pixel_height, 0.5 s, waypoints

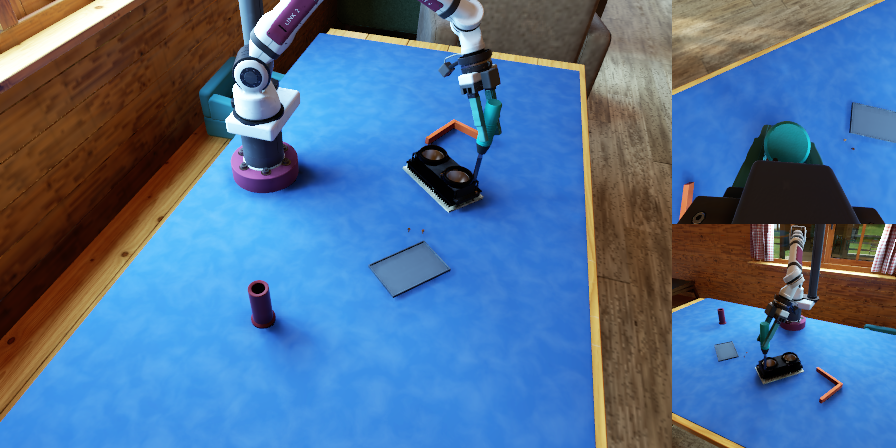R 340 619 906, 30 86 -41, -80 -1 -60, 33. Camera 814, 0 71 71, 100 0 0

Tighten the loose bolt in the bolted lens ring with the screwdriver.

R489131195500500500467
